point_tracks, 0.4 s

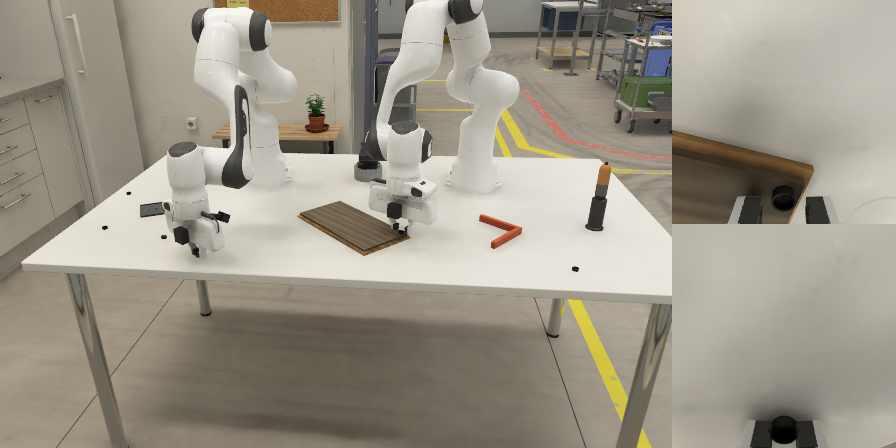R -360 72 1429, 3 91 42, 76 25 -60, 15. L 180 8 1501, 2 91 42, 80 23 -55, 27. Camera 1439, -3 -91 -42
0: (190.8, 208.6, 1.379)
1: (193.2, 248.8, 1.440)
2: (201.3, 252.6, 1.419)
10: (402.0, 184.9, 1.451)
11: (408.2, 228.0, 1.488)
12: (393.4, 223.9, 1.514)

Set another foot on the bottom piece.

0: (210.8, 189.5, 1.378)
1: (211.9, 231.1, 1.435)
2: (220.5, 233.4, 1.422)
10: (424.1, 175.0, 1.411)
11: (430.4, 219.1, 1.450)
12: (413.9, 215.7, 1.472)
